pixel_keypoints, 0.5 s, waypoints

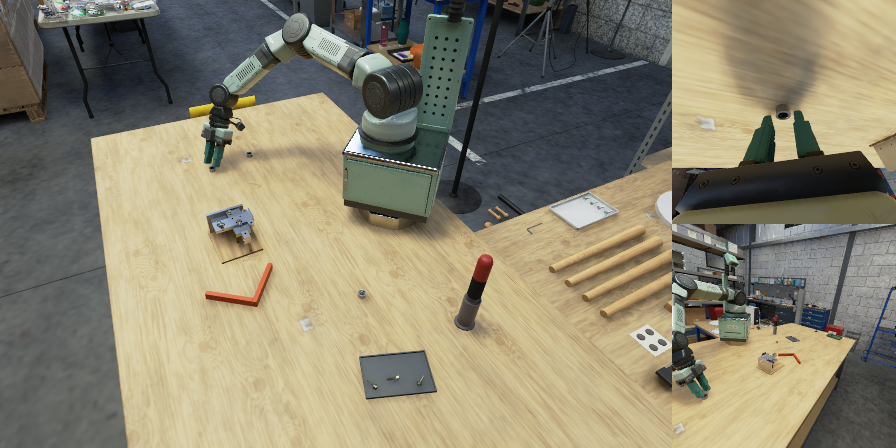R -422 -212 1457, -26 91 31, 83 38 -41, 29. Camera 841, 1 -75 -66

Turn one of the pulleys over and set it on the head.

R383359507
